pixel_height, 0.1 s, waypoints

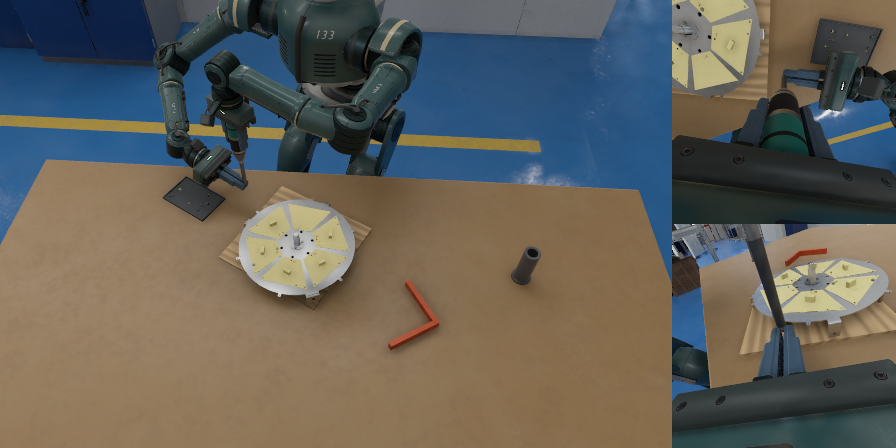R -250 1095 969, 85 24 -47, -49 0 -87, 3. L -240 931 962, 0 100 0, -78 0 63, 36. Base. Camera 1173, 0 80 61, 100 0 0

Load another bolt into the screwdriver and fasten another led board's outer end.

R241183077500500500503 L235139244501501500486 B500500500
